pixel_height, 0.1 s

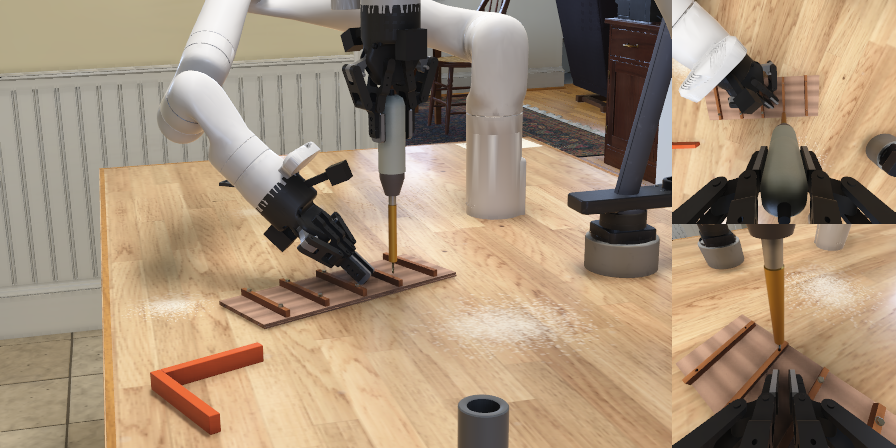R 13 418 1294, 71 67 -21, -29 0 -96, 10. L 65 223 1283, 0 100 0, 84 0 55, 36. Camera 450, -1 27 96, 100 3 0

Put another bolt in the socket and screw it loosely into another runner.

R353268027500500501500 L391121226500500500490
